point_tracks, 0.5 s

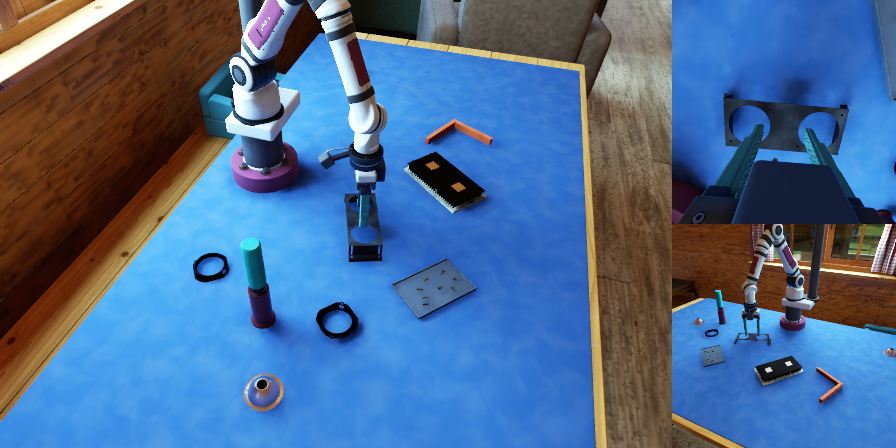R 59 -28 1100, -1 71 71, 4 71 -70, 54. Camera 814, 0 -71 -71
0: (364.0, 168.4, 1.015)
1: (360.2, 199.4, 1.126)
2: (362.8, 222.3, 1.074)

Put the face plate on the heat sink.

0: (364.2, 173.0, 1.024)
1: (360.4, 203.3, 1.135)
2: (362.9, 226.2, 1.083)
